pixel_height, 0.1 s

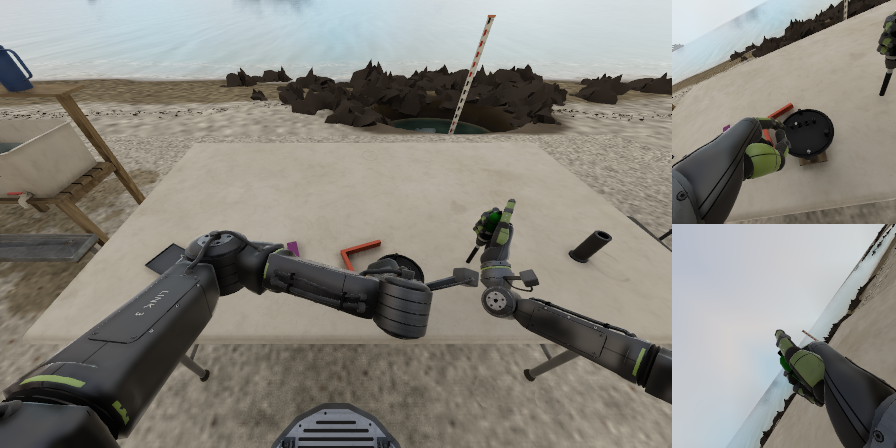R 345 402 446, -54 -26 80, 84 -23 49, 0, tips 65 95 79, 22 45 80, 5 35 68, -11 32 65, -29 47 75. L 123 472 257, 25 97 6, 22 0 -98, 0, tips 33 -78 94, 29 -110 122, 6 -41 64, -10 -38 59, -22 -38 55. Base. Head 0 45. Camera 585, 0 71 71, 100 0 0

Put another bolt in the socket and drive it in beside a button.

R472211181500500500500t499500501i500501500m500501500r500501499l500500500 L392293113t500500501i500500500m500500500r500500500l500500500 B500500500
